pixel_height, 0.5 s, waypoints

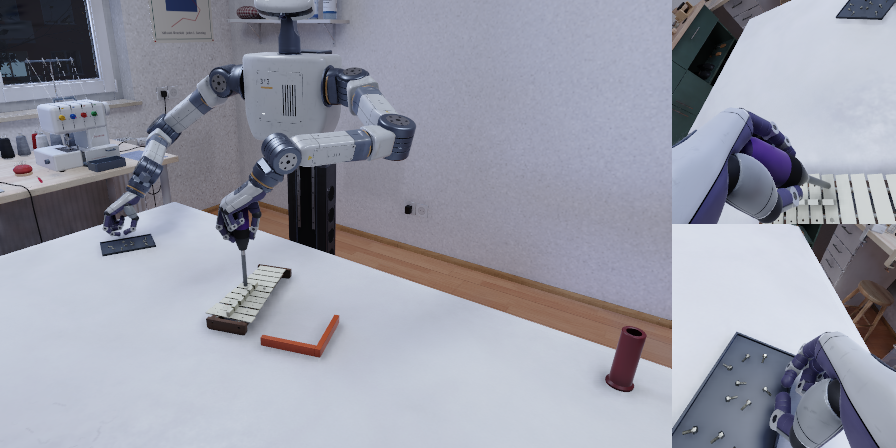R -648 601 1348, 13 95 -29, -90 0 -43, 0, tips 17 36 106, 19 58 108, 7 44 74, -10 40 66, -21 39 60. L -217 450 1029, 2 100 3, 99 -2 11, 27, tips 13 -23 124, 23 -65 125, 6 -65 125, -10 -44 56, -22 -42 51. Base. Camera 617, 0 38 93, 100 -1 0

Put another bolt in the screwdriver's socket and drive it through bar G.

R122236017500500500500t500501500i500500500m500500499r500500500l500500500 L240232172499500500485t500465487i498516494m500515493r500500500l500500501 B500500500
